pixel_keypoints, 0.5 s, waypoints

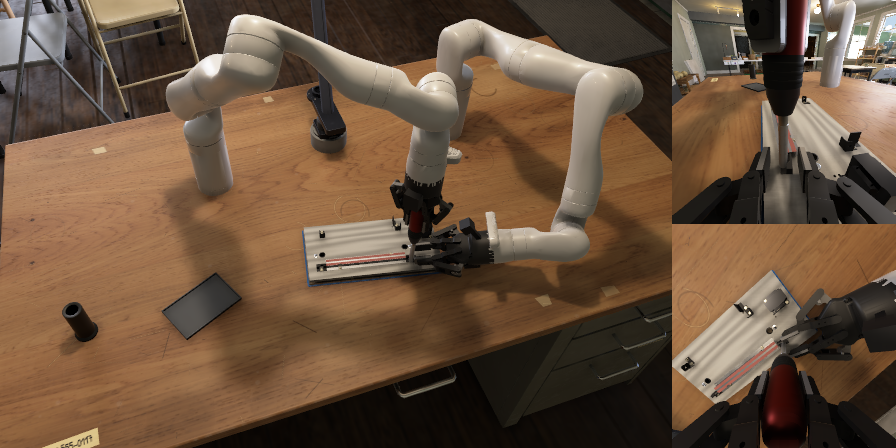R 172 -10 1223, 1 64 77, 85 40 -34, 32. L 202 66 1315, -97 10 21, 5 -77 63, 30. Camera 1109, 0 -63 -77

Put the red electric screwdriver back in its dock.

R587418479577477477585483485 L654531493599526494601552494
